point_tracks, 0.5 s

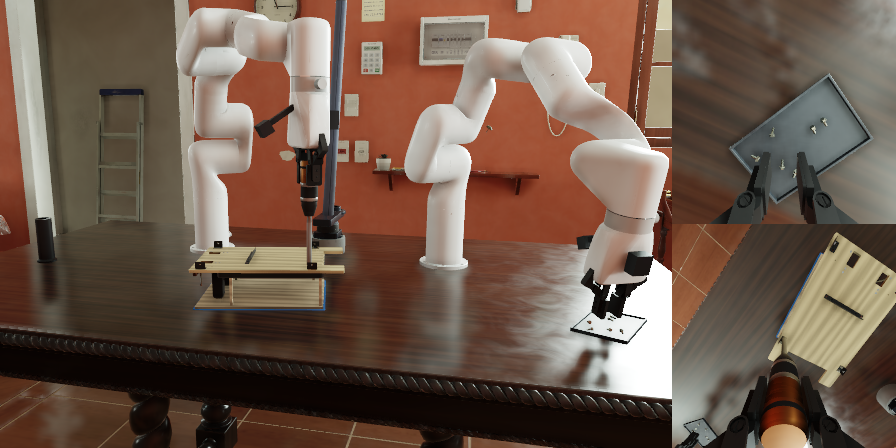R -52 -101 1075, -2 98 19, -47 -17 86, 34. L 497 144 1009, -4 93 35, 98 -4 21, 26. Camera 386, 1 -98 -19
0: (308.7, 107.8, 1.053)
1: (314.4, 172.1, 1.052)
2: (302.4, 169.6, 1.098)
10: (622.6, 241.5, 0.966)
11: (618.8, 301.4, 1.013)
12: (596.7, 303.1, 1.004)

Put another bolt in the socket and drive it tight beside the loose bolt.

0: (308.8, 109.0, 1.053)
1: (313.3, 173.1, 1.057)
2: (303.5, 171.0, 1.094)
10: (622.6, 241.4, 0.966)
11: (618.8, 301.4, 1.013)
12: (596.7, 303.0, 1.004)
